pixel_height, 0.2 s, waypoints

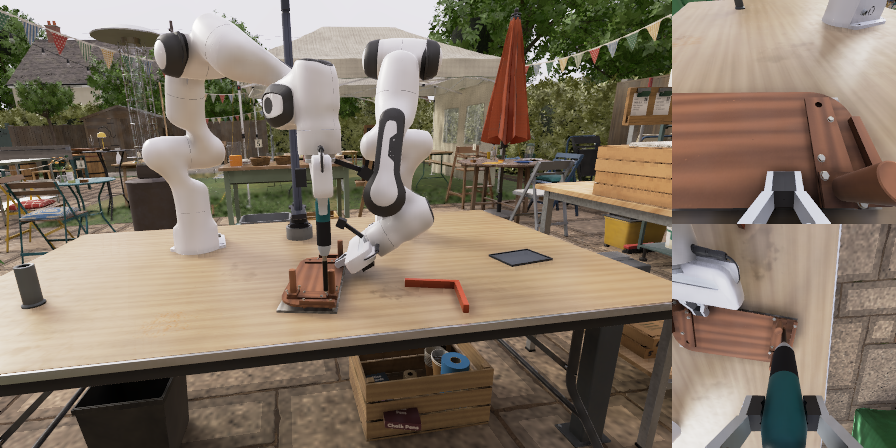R -33 147 725, 1 100 0, 8 0 -100, 31. L 0 346 916, -85 52 8, 10 1 99, 0. Camera 380, -1 25 97, 100 3 0

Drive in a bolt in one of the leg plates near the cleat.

R321205234500500500490 L339263029500500499501
